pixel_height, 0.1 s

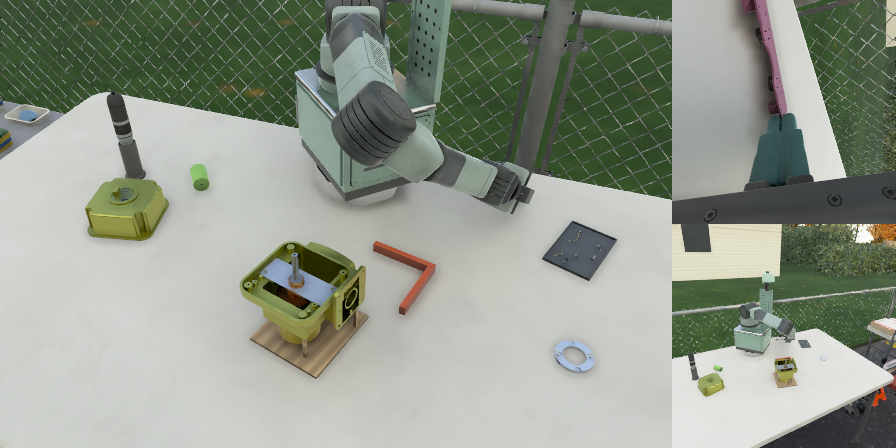R 407 784 1037, 53 57 62, 37 -82 44, 1. Camera 810, 0 65 76, 100 0 0

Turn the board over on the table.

R522186039500500500502
